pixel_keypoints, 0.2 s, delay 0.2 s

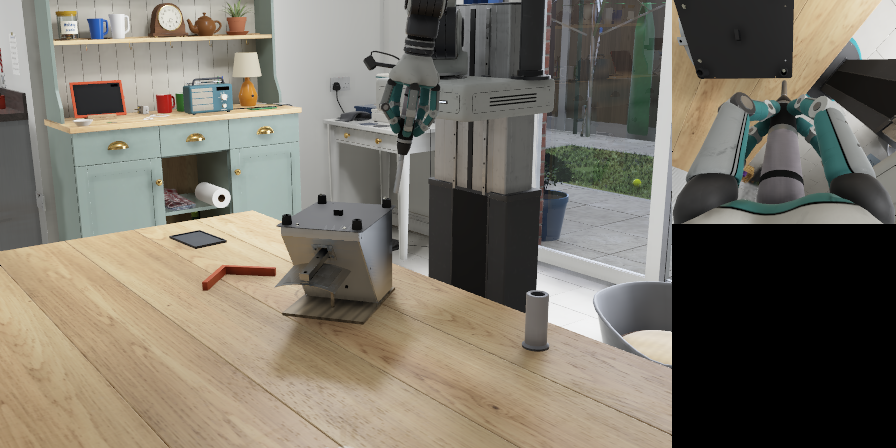R 145 -197 1638, -12 95 30, 96 3 29, 25, tips 0 -21 146, 19 -7 147, 12 16 146, -12 16 147, -20 -7 147. Base. Camera 571, -2 -97 -24

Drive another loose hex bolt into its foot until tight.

R569273506553358507566360504t497520488i474507483m487483488r515475481l529508481 B500500500
